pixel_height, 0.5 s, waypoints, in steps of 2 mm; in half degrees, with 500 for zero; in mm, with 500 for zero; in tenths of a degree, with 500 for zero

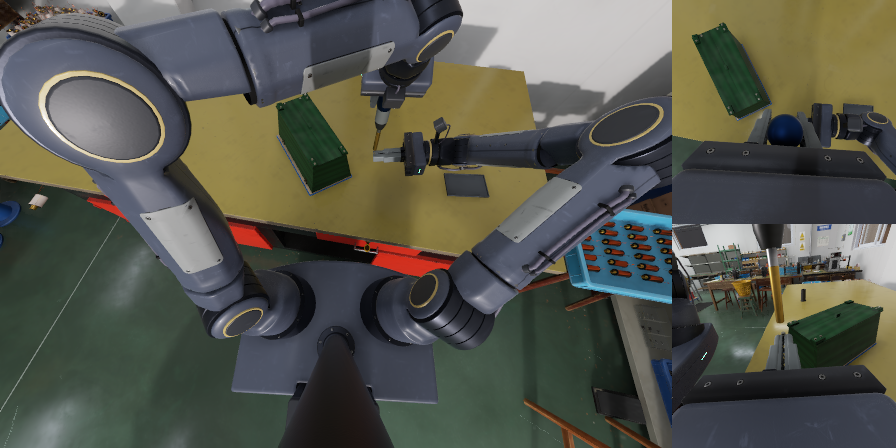R 114 500 416, -99 15 5, 5 0 100, 2. L 102 336 424, 3 87 49, 100 0 -5, 35. Base. Camera 1470, 0 92 39, 100 0 0

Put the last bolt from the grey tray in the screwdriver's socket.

R376155485500500500499 L383102565500500500465 B500500500
